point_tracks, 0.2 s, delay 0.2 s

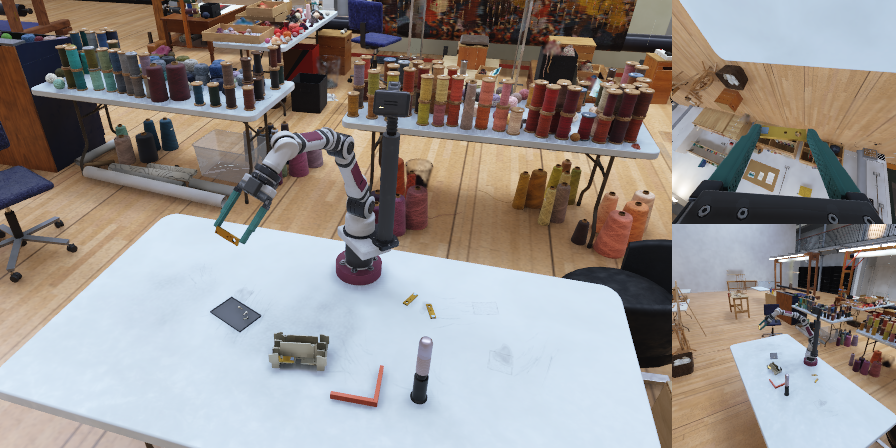R -251 17 1205, -52 85 -8, 84 48 -26, 67. Camera 1174, 0 -84 -55
0: (256.9, 187.6, 1.214)
1: (216.3, 221.1, 1.216)
2: (244.7, 238.9, 1.193)

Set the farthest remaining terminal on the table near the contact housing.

0: (245.9, 216.1, 1.263)
1: (219.8, 252.7, 1.302)
2: (242.3, 266.0, 1.268)
